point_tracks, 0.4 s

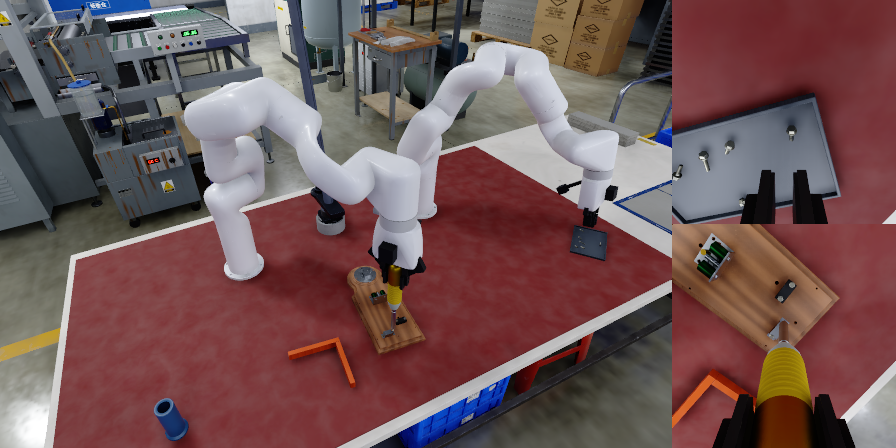R 134 115 897, 6 80 60, 85 28 -45, 34. L 811 -18 1271, 17 86 48, 73 -44 52, 10. Camera 858, -6 -80 -60
0: (396.4, 232.3, 0.825)
1: (383.8, 270.1, 0.909)
2: (405.6, 278.2, 0.885)
10: (594.9, 183.2, 1.213)
11: (591.3, 215.4, 1.279)
12: (587.5, 219.4, 1.264)

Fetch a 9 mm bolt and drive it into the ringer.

0: (396.4, 231.9, 0.825)
1: (386.3, 270.8, 0.906)
2: (402.9, 276.9, 0.887)
10: (594.1, 185.3, 1.220)
11: (590.7, 217.1, 1.286)
12: (587.0, 221.2, 1.270)
